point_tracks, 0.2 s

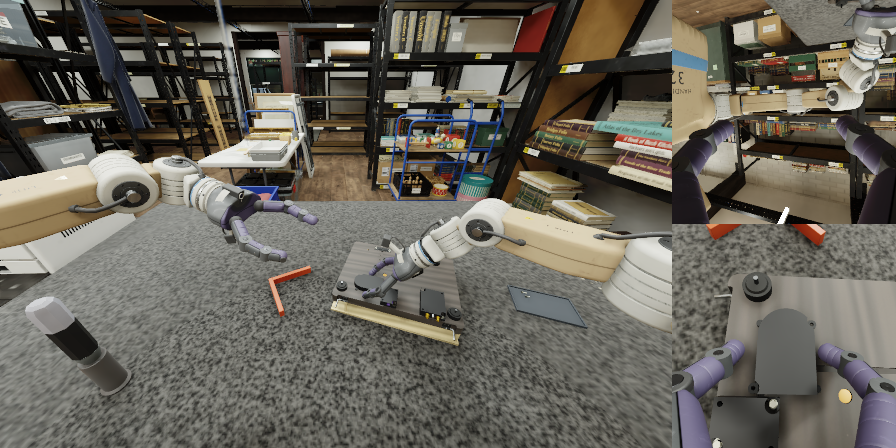R 92 153 591, -62 53 57, 32 -50 81, 63, tips 0 -42 146, 0 37 146. L -65 17 359, 91 39 -15, 34 -49 80, 89, tips 0 53 146, 0 -52 147. Base. Head 0 31. Camera 1268, 0 -86 -51
0: (406.4, 261.3, 0.523)
1: (366.5, 292.8, 0.558)
2: (372.6, 270.6, 0.625)
3: (0.000, -0.042, 0.146)
4: (0.000, 0.037, 0.146)
10: (231.6, 205.3, 0.376)
11: (309.2, 218.0, 0.402)
12: (275.6, 254.1, 0.315)
13: (0.000, 0.053, 0.146)
14: (0.000, -0.052, 0.147)
base: (0.000, 0.000, 0.000)
head: (-0.003, 0.535)

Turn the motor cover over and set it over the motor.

0: (406.9, 257.7, 0.518)
1: (366.8, 289.3, 0.554)
2: (372.8, 267.8, 0.619)
3: (0.000, -0.039, 0.146)
4: (0.000, 0.038, 0.146)
10: (231.8, 205.3, 0.377)
11: (309.4, 218.0, 0.402)
12: (275.7, 254.2, 0.315)
14: (0.000, -0.053, 0.147)
